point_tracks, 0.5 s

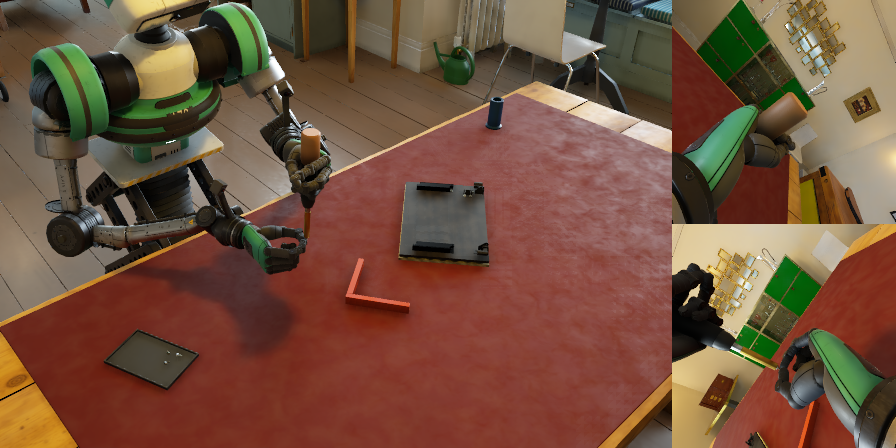R -52 37 1334, 100 -7 2, 6 63 -78, 0, tips 18 39 106, 20 51 108, 7 44 70, -10 41 62, -21 40 57. L -68 -71 1183, -30 54 -79, -95 -22 21, 0, tips 14 -49 121, 23 -43 123, 5 -46 123, -9 -34 65, -21 -36 65. Base. Camera 1720, 0 -82 -58
0: (245.8, 246.2, 1.332)
1: (307.8, 238.7, 1.342)
2: (308.1, 245.4, 1.326)
3: (0.018, 0.039, 0.106)
4: (0.020, 0.051, 0.108)
5: (0.007, 0.044, 0.070)
6: (-0.010, 0.041, 0.062)
7: (-0.021, 0.040, 0.057)
10: (317.6, 149.5, 1.278)
11: (289.9, 180.4, 1.186)
12: (300.9, 182.7, 1.181)
13: (0.014, -0.049, 0.121)
14: (0.023, -0.043, 0.123)
15: (0.005, -0.046, 0.123)
16: (-0.009, -0.034, 0.065)
17: (-0.021, -0.036, 0.065)
base: (0.000, 0.000, 0.000)

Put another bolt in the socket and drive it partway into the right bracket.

0: (245.6, 245.2, 1.330)
1: (307.8, 237.7, 1.340)
2: (308.0, 244.4, 1.324)
3: (0.018, 0.041, 0.105)
4: (0.020, 0.049, 0.107)
5: (0.007, 0.043, 0.071)
10: (317.5, 148.9, 1.278)
11: (289.8, 180.1, 1.186)
12: (300.8, 182.5, 1.181)
13: (0.009, -0.063, 0.114)
14: (0.018, -0.032, 0.117)
15: (0.005, -0.034, 0.115)
16: (-0.009, -0.037, 0.060)
17: (-0.021, -0.039, 0.059)
